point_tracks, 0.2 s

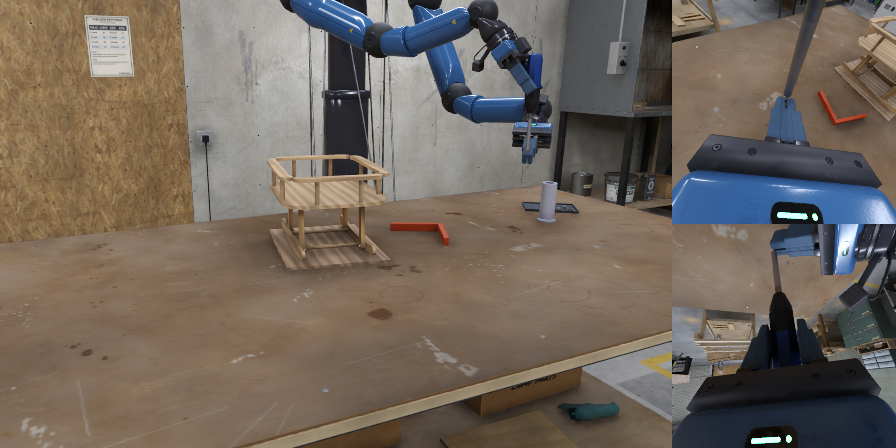R 472 -328 1378, 50 85 -14, 59 -22 78, 36. L 479 -169 1434, -35 66 -67, -92 -10 38, 2. Base. Camera 406, 0 -96 -26
0: (504.3, 46.1, 1.395)
1: (527.7, 86.9, 1.356)
2: (535.2, 86.2, 1.399)
10: (532.3, 129.3, 1.514)
11: (522.0, 155.3, 1.438)
12: (531.1, 155.8, 1.430)
base: (0.000, 0.000, 0.000)

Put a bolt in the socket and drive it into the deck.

0: (504.2, 45.3, 1.395)
1: (530.0, 85.8, 1.370)
2: (532.7, 85.5, 1.385)
10: (531.9, 128.7, 1.514)
11: (522.0, 154.7, 1.438)
12: (530.3, 155.1, 1.430)
